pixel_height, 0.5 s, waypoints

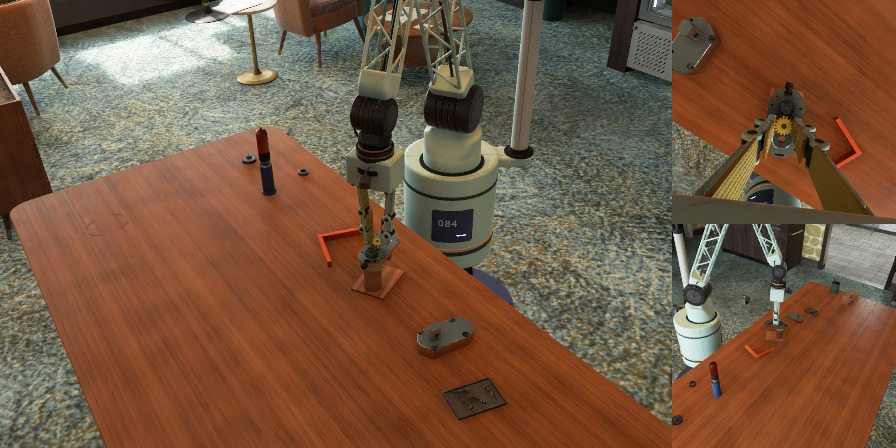R 43 1015 1405, -1 100 -1, -87 0 50, 32. Base. Camera 1161, -3 57 82, 100 6 0

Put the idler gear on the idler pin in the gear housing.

R376236143501500499468 B500500500
